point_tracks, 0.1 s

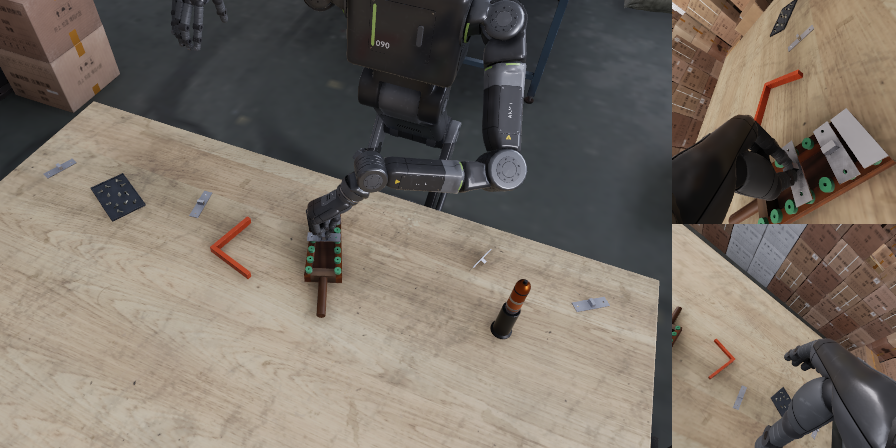R -268 -410 1127, -1 64 77, -40 71 -58, 96, tips 15 -12 123, 21 106 124, 4 106 125, -13 107 122, -28 104 102. L -31 22 1305, -1 76 66, 100 0 2, 0, tips 15 -37 125, 16 -54 126, 6 -44 66, -10 -41 59, -21 -41 53. Base. Camera 1083, 1 -64 -77
0: (197.4, -27.1, 1.034)
1: (222.8, 16.3, 1.160)
2: (193.1, 43.3, 1.093)
3: (0.015, -0.012, 0.123)
4: (0.021, 0.106, 0.124)
5: (0.004, 0.106, 0.125)
6: (-0.013, 0.107, 0.122)
7: (-0.028, 0.104, 0.102)
10: (322.2, 193.3, 1.226)
11: (326.4, 232.0, 1.305)
12: (318.2, 232.0, 1.305)
13: (0.015, -0.037, 0.125)
14: (0.016, -0.054, 0.126)
15: (0.006, -0.044, 0.066)
16: (-0.010, -0.041, 0.059)
17: (-0.021, -0.041, 0.053)
base: (0.000, 0.000, 0.000)

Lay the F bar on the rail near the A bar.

0: (197.3, -27.1, 1.034)
1: (222.7, 16.4, 1.161)
2: (193.0, 43.4, 1.093)
10: (322.3, 193.7, 1.228)
11: (326.4, 232.3, 1.307)
12: (318.2, 232.3, 1.306)
13: (0.016, -0.044, 0.123)
14: (0.017, -0.046, 0.123)
15: (0.006, -0.045, 0.066)
17: (-0.021, -0.040, 0.054)
